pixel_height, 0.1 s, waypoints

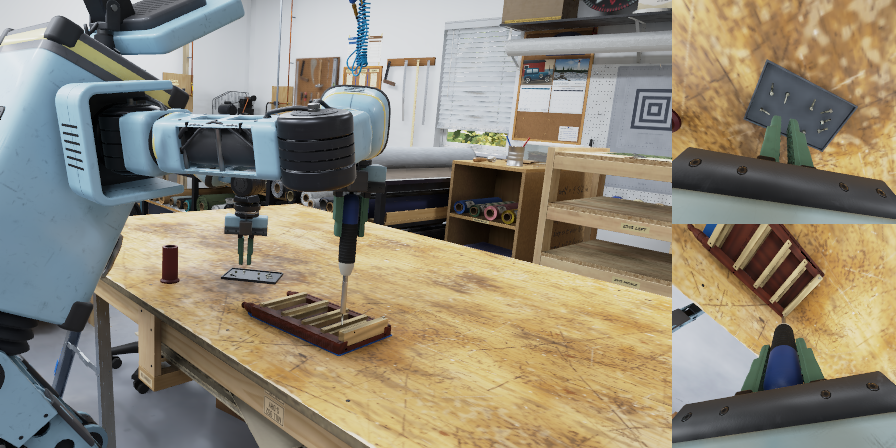R 38 206 1019, 0 100 0, 97 0 22, 32. L -219 398 1470, -1 100 0, 100 1 9, 10. Base. Camera 447, 1 19 98, 100 -6 0

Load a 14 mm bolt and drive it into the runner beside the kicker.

R350231238500500500468 L243261040500500499500 B500500500
